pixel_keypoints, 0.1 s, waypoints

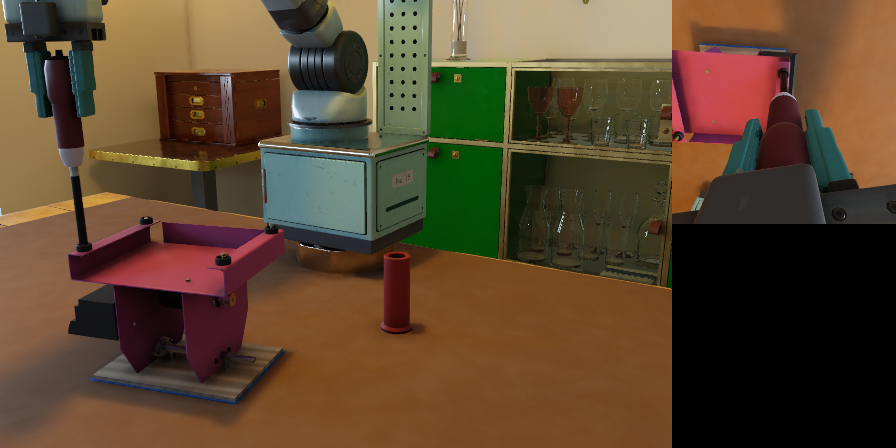R -315 -138 792, 2 97 26, -100 0 8, 36. Camera 417, -2 -97 -26

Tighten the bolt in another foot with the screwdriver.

R219165501250326501212326500
